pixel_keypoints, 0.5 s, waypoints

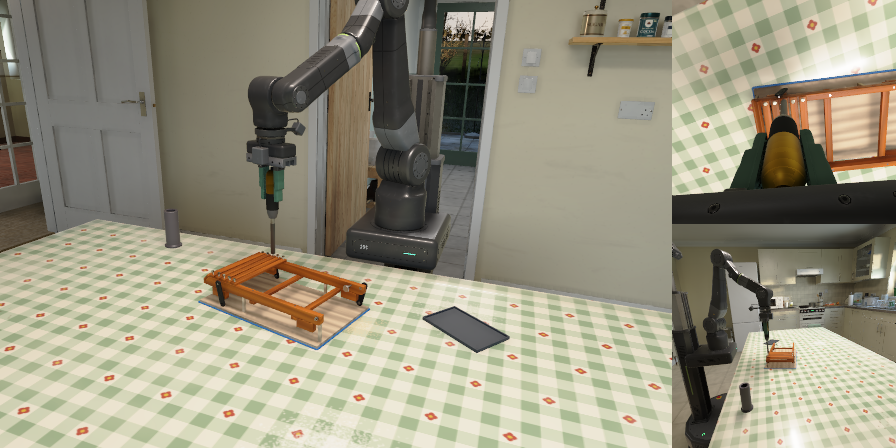R -148 -67 1106, -3 95 31, 81 20 -55, 29. Base. Camera 504, 3 -95 -31

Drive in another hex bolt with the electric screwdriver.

R434378500430453498441458503 B500500500
